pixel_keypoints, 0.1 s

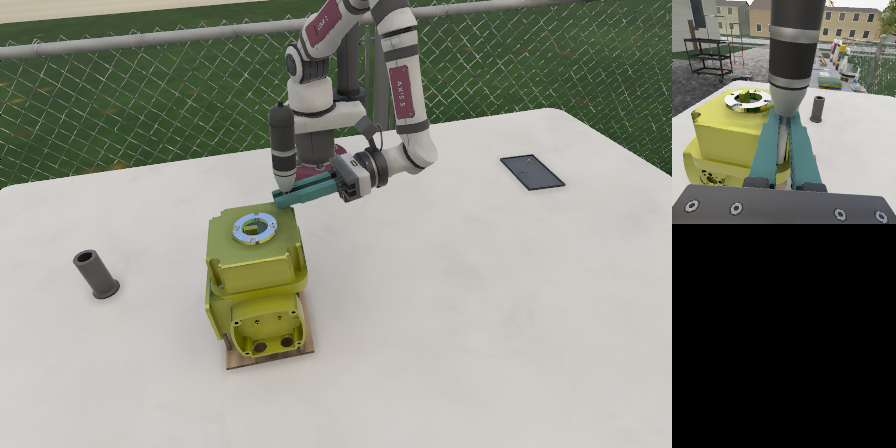R -86 -41 596, -92 33 -20, -37 -57 73, 10. Camera 561, -4 -76 -65

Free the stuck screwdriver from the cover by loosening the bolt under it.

R509417520448464507443454493
